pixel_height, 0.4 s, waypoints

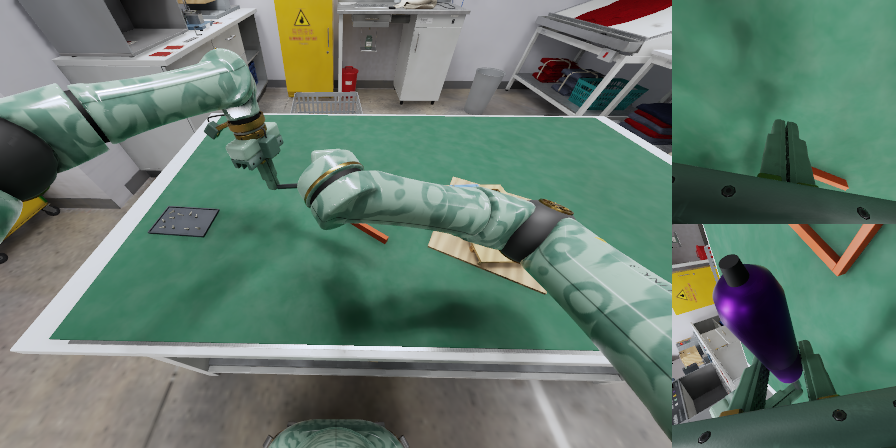R -23 297 359, -12 60 79, 9 80 -59, 31. L -148 340 414, 15 99 -6, 41 0 91, 1. Base. Head 0 50. Camera 457, 0 76 65, 100 0 0

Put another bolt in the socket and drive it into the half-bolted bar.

R325183160500500499470 L272182118500500500499 B500500500
